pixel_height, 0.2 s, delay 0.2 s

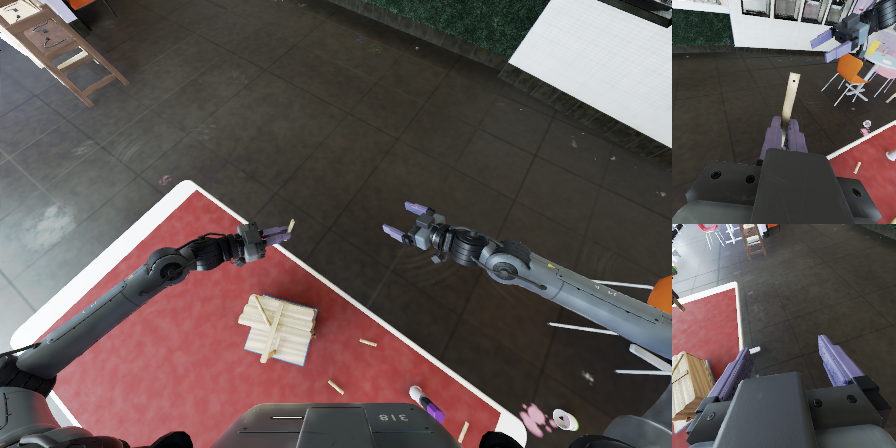R 190 625 264, -60 53 60, 71 0 71, 94. L -151 629 216, 84 38 39, 42 2 -91, 11. Base. Head 0 69. Camera 1049, 0 93 36, 100 0 0

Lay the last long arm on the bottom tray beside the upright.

R398217425 L280246357509484522497 E501500
